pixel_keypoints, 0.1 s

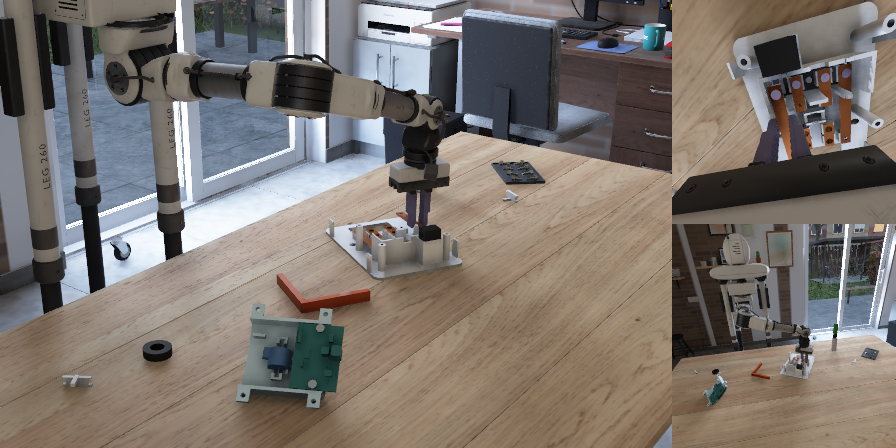R 163 -8 1942, -1 92 39, -92 14 -36, 15. Base. Camera 779, 0 -93 -37

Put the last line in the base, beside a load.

R582411501585495499575497502 B500500500
